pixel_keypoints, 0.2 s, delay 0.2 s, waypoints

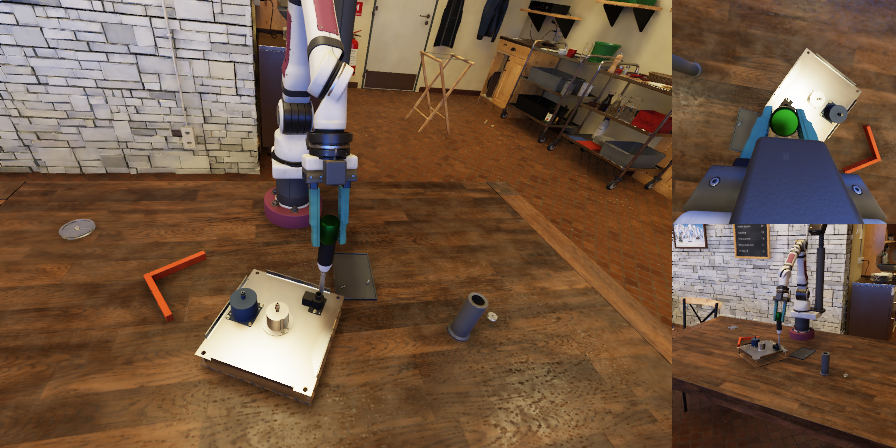R -12 23 526, -2 94 33, -96 8 -26, 34. Camera 1329, 11 -77 -62

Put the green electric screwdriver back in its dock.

R492410497497516488485518505
